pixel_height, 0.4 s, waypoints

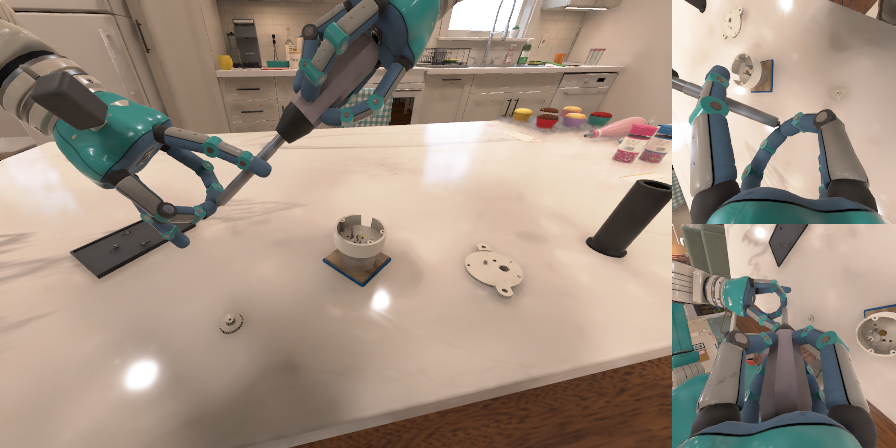R -18 36 262, -72 63 -27, 67 57 -47, 25, tips 0 -19 122, 20 0 123, 0 20 122, -18 0 122. L -130 138 225, 64 76 6, 0 8 -100, 0, tips 0 5 111, 75 0 122, 0 -5 111, -75 0 122. Base. Head -5 35. Camera 258, 0 58 82, 100 0 0

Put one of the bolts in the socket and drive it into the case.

R317098222500500500485t502528481i457501461m509459465r535501470 L216207120492491500500t500494496i500500500m500512489r500500500 E501500
